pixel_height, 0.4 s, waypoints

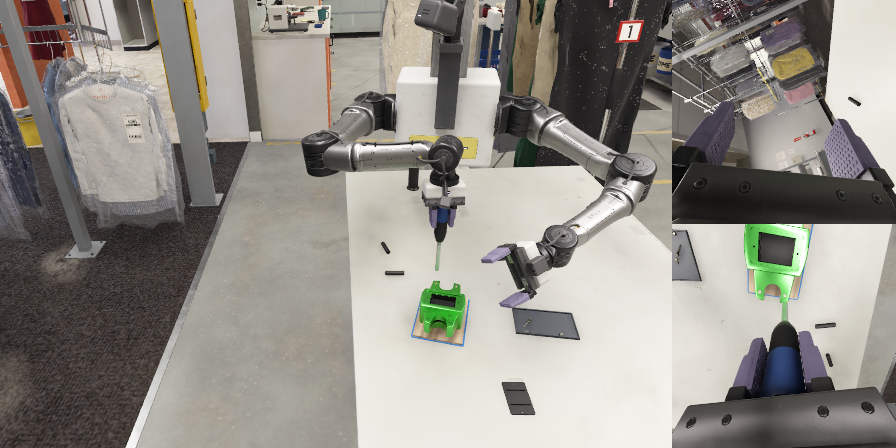R 243 631 1089, 0 100 -5, -100 0 -3, 31. L 330 658 870, -85 17 -49, 38 84 -38, 94. Base. Camera 878, -1 50 86, 100 3 0

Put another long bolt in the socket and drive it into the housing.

R441219248500500500469 L520302170592434536500 B500500500
